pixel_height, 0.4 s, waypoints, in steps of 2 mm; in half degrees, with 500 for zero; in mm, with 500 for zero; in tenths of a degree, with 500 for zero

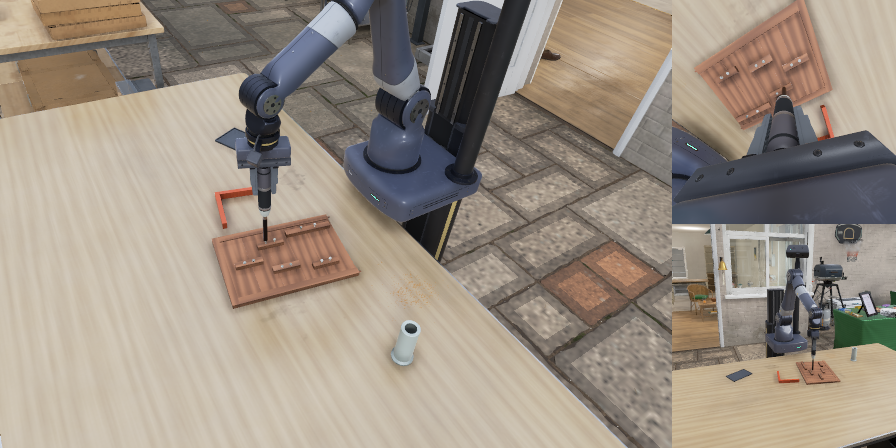R -105 680 839, 0 100 -1, -98 0 -22, 30. Base. Camera 1641, 6 68 73, 100 -8 0

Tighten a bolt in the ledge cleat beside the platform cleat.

R264187478500500500471 B500500500
